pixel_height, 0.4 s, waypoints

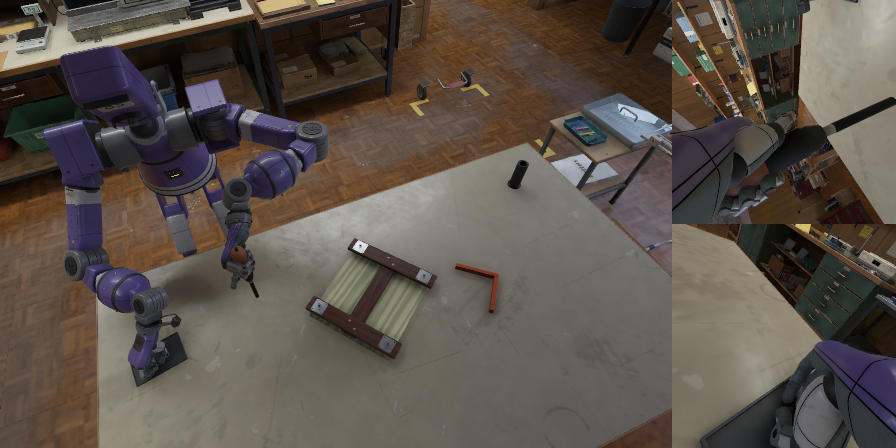R -570 1121 366, 9 99 -6, -52 -1 -86, 0, tips 18 36 106, 18 58 108, 7 43 74, -10 40 66. L -226 806 462, 70 34 -63, 69 -9 71, 0, tips 65 -96 79, 21 -30 72, 5 -26 64, -11 -25 57. Base. Camera 1119, -4 79 61, 100 5 0

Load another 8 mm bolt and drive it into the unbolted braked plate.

R158365000500500500500t500502500i500498500m500500500r500500500 L257279314500500500500t499499501i500500497m500497496r499498496 B500500500
